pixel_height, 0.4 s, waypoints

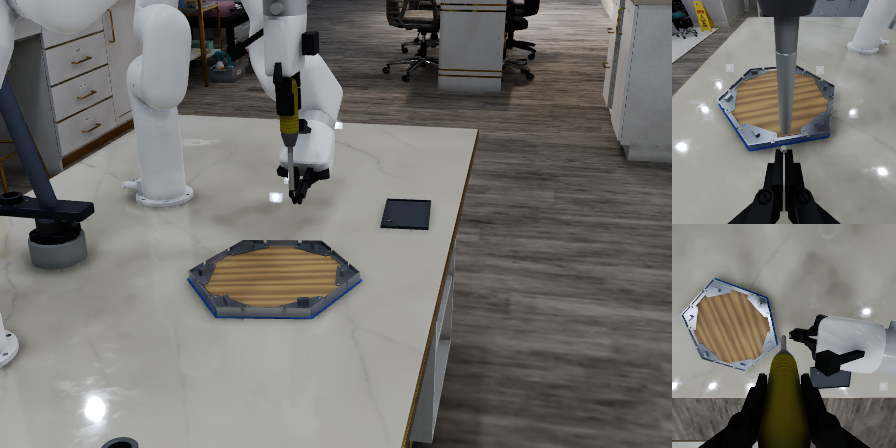R -91 339 1369, 0 100 0, 23 0 97, 34. L -81 529 1408, -20 52 -83, -97 0 23, 2. Camera 620, -1 39 92, 100 2 0

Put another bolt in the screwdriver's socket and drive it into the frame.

R288097281500500500466 L296190092500500500498
